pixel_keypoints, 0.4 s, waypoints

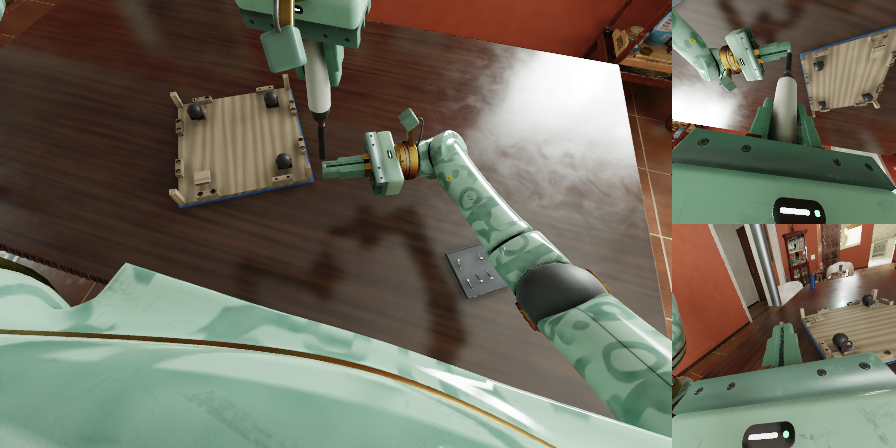R -12 -97 519, -99 13 -5, -14 -89 43, 3. L -20 -185 347, 9 15 98, -96 -26 12, 30. Base. Camera 1322, 0 -44 -90

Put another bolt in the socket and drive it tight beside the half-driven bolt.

R557406500493428498491408502 L465164581477291549492296560
